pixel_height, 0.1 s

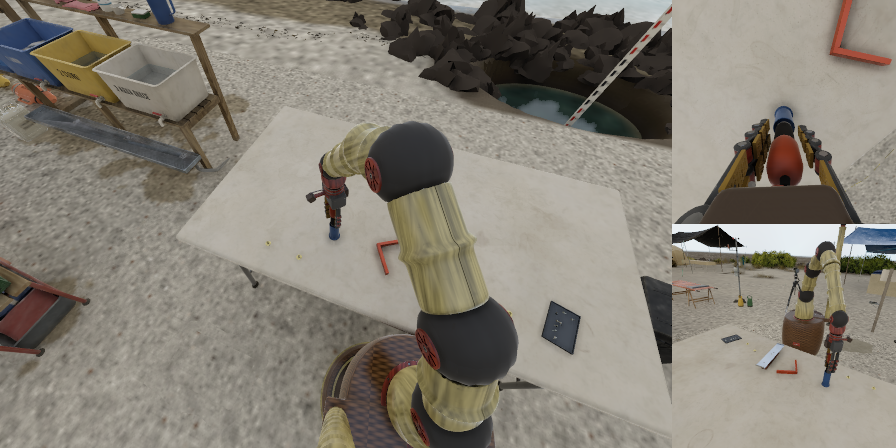R -4 807 526, 1 100 -1, 41 -1 -91, 45. Base. Camera 937, 0 85 53, 100 0 0

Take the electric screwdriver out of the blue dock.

R333218130500500501470
